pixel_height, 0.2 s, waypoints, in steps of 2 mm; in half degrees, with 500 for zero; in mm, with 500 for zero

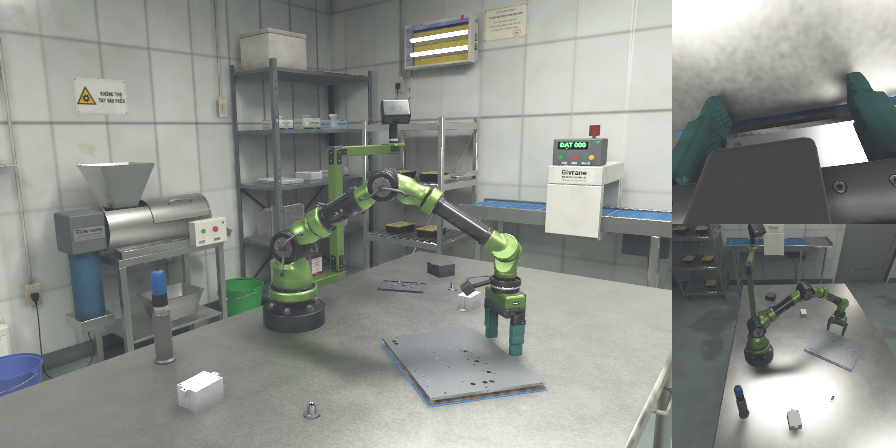R 378 482 1103, 1 100 0, 22 0 -98, 94. Camera 1259, 0 18 98, 100 2 0

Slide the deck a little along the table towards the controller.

R500340389
